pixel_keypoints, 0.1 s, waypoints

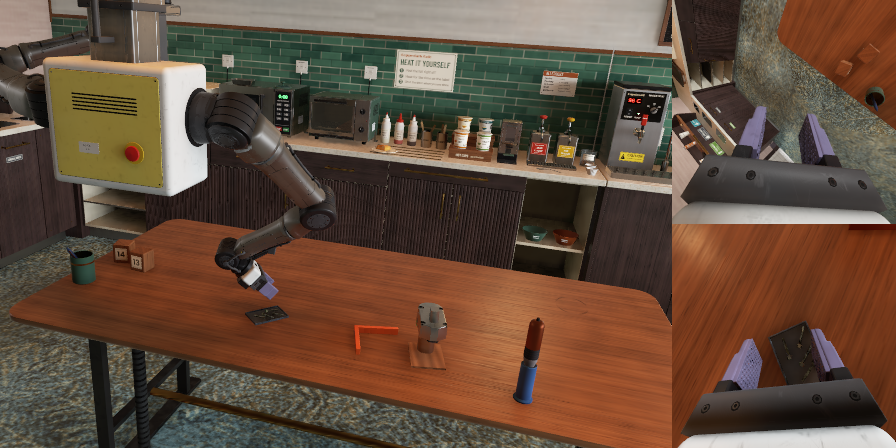R -206 197 1767, 64 63 43, 28 33 -90, 62. L -725 -463 1869, -6 58 81, -3 81 -58, 43. Base. Camera 867, 6 -94 -33

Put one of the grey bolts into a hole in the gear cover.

R404569504430594504435611505 L269242500277298500282279500 B500500500
